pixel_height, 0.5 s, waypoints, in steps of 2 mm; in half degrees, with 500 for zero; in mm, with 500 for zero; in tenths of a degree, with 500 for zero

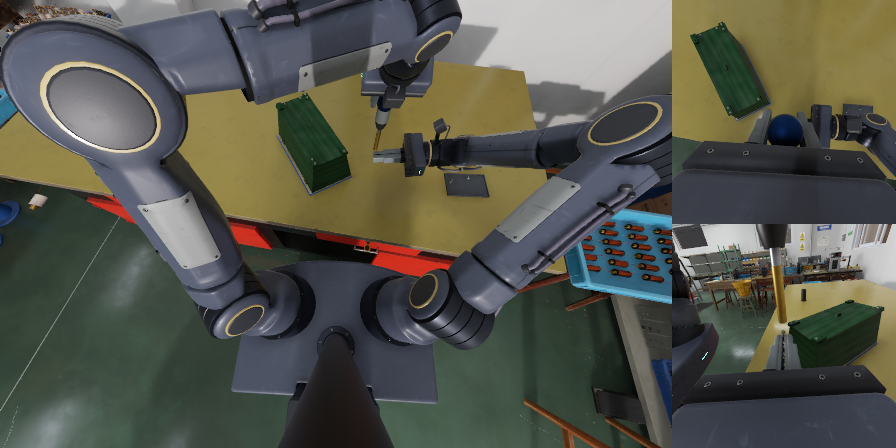R 114 501 414, -99 15 5, 5 0 100, 2. L 103 337 425, 3 87 49, 100 -1 -5, 35. Base. Camera 1469, 0 92 39, 100 0 0

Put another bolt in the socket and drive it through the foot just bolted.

R376156484500500500498 L383105561500500500465
